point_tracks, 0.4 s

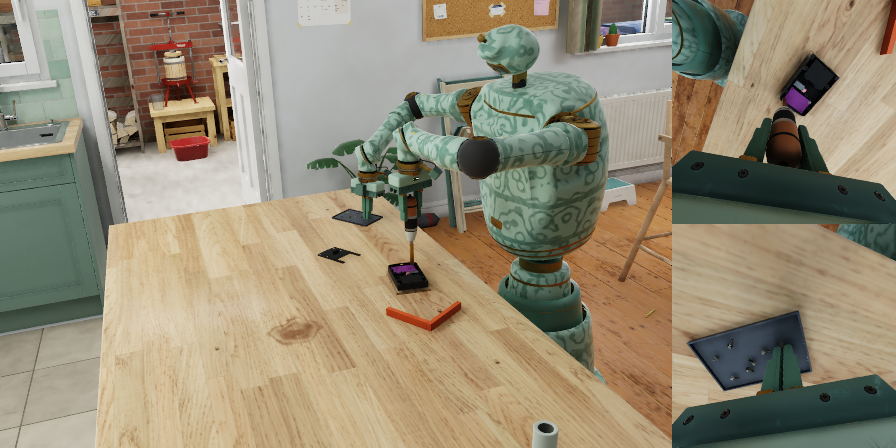R 105 -29 2211, 0 95 30, 74 20 -64, 2. L 202 -26 1771, 6 92 38, -84 25 -48, 35. Base. Camera 1566, -6 -93 -37
0: (366.8, 179.6, 2.175)
1: (363.7, 213.6, 2.218)
2: (368.6, 214.9, 2.204)
10: (409.0, 170.9, 1.726)
11: (401.6, 215.8, 1.758)
12: (417.7, 210.9, 1.784)
base: (0.000, 0.000, 0.000)

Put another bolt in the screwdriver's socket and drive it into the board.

0: (367.9, 169.8, 2.146)
1: (363.3, 204.9, 2.183)
2: (368.5, 205.9, 2.173)
10: (409.3, 172.2, 1.728)
11: (407.0, 215.4, 1.768)
12: (412.9, 213.6, 1.778)
